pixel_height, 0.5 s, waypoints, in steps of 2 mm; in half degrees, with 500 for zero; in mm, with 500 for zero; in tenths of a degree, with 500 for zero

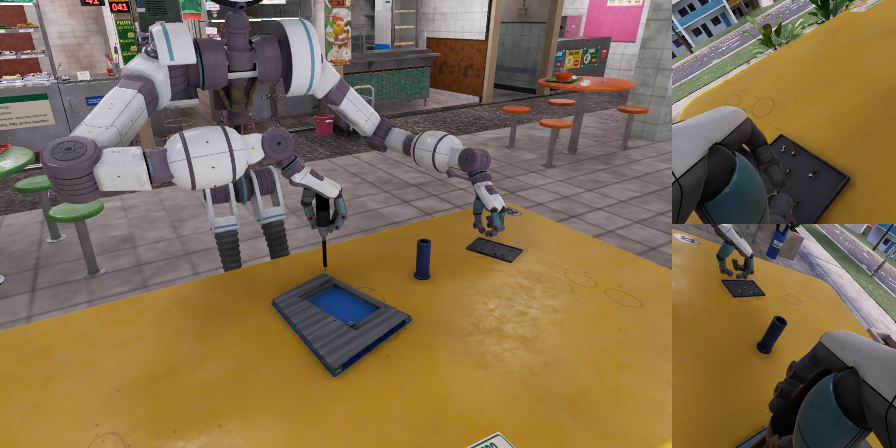R -44 516 1135, -1 100 5, 99 2 -16, 24, tips 22 31 153, 35 74 155, 9 77 154. L 466 665 1342, -6 99 -12, -43 8 90, 0, tips 24 -43 133, 27 -74 136, 9 -54 93. Base. Camera 1458, -1 42 91, 100 3 0

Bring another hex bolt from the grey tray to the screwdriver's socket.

R324222472500500500485t503533489i497488496m499484493 L490233395505487506499t500500500i500500500m500500500 B500500500
